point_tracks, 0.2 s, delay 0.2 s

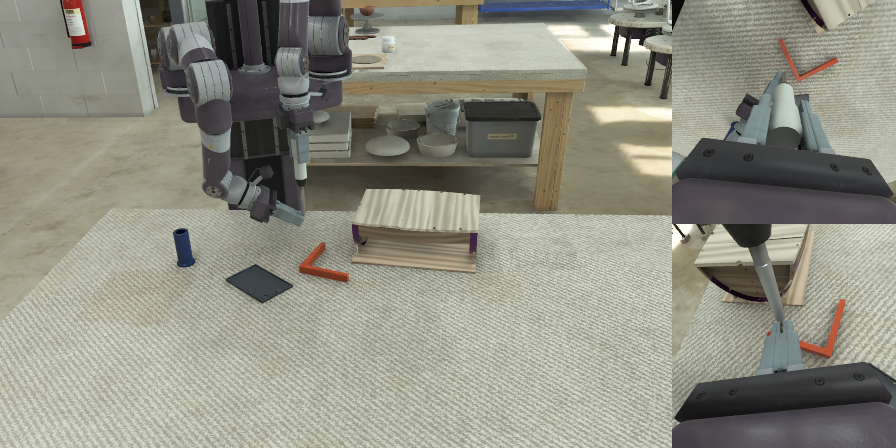R -96 -12 1590, 87 41 27, 6 46 -88, 2. L -88 -166 1510, 5 88 47, 46 40 -79, 34. Base. Camera 841, -4 -88 -46
0: (254.6, 198.4, 1.558)
1: (297.4, 216.2, 1.600)
2: (297.4, 220.1, 1.581)
10: (294.6, 105.9, 1.453)
11: (303.2, 157.6, 1.488)
12: (294.0, 150.6, 1.531)
base: (0.000, 0.000, 0.000)

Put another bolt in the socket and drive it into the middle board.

0: (254.6, 198.3, 1.558)
1: (297.4, 216.0, 1.600)
2: (297.5, 220.1, 1.580)
10: (295.4, 105.7, 1.454)
11: (303.2, 156.7, 1.493)
12: (295.1, 151.2, 1.528)
